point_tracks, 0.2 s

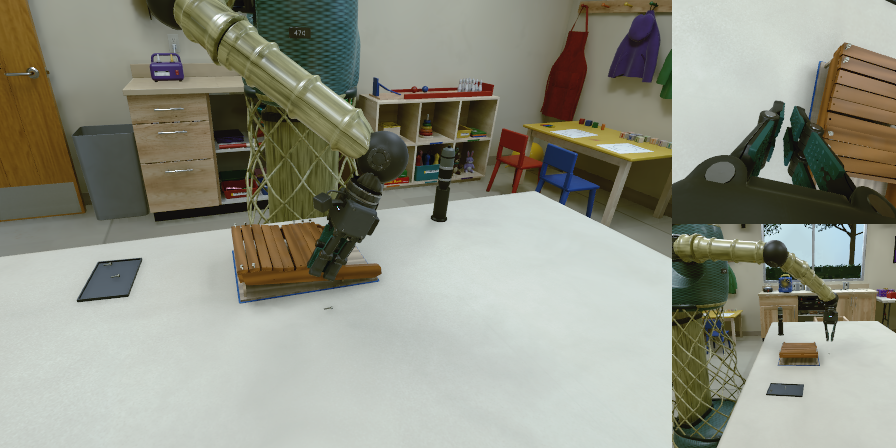R -23 79 764, -44 83 33, -22 -46 86, 12. Base. Camera 517, 2 -89 -45
0: (351.7, 211.1, 0.724)
1: (324.3, 269.7, 0.751)
2: (321.0, 260.4, 0.778)
base: (0.000, 0.000, 0.000)

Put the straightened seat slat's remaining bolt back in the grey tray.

0: (351.9, 230.7, 0.743)
1: (324.7, 287.0, 0.769)
2: (321.4, 277.4, 0.796)
